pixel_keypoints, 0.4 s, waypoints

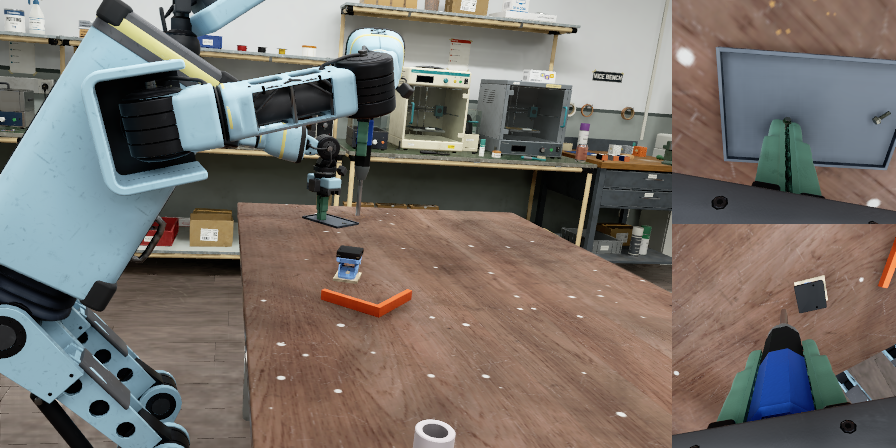R 59 -162 1320, -7 97 23, -19 21 -96, 33. L -44 -25 1836, -7 97 23, 61 23 -76, 2. Base. Camera 422, 7 -97 -23

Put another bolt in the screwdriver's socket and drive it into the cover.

R531303500527386489525388511 L488418496487477496484476493 B500500500
